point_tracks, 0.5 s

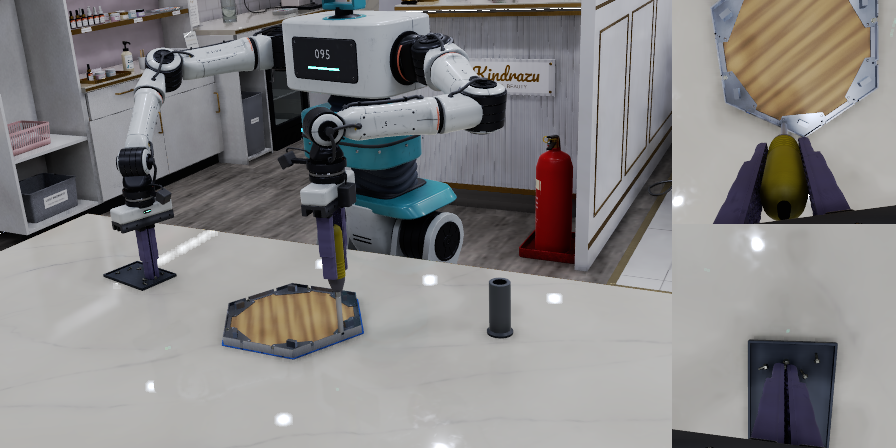R -416 110 1885, 7 94 34, -74 28 -62, 2. L -1 79 1502, 8 94 33, 41 -33 85, 34. Base. Camera 721, -7 -94 -34
0: (142.8, 221.7, 1.845)
1: (154.8, 270.2, 1.892)
2: (146.5, 273.2, 1.878)
10: (328.9, 203.4, 1.463)
11: (340.4, 261.3, 1.525)
12: (328.0, 272.5, 1.479)
base: (0.000, 0.000, 0.000)

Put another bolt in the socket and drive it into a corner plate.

0: (143.0, 222.8, 1.845)
1: (154.7, 271.3, 1.892)
2: (147.0, 274.1, 1.880)
10: (329.1, 205.4, 1.464)
11: (339.4, 264.0, 1.522)
12: (329.3, 273.3, 1.485)
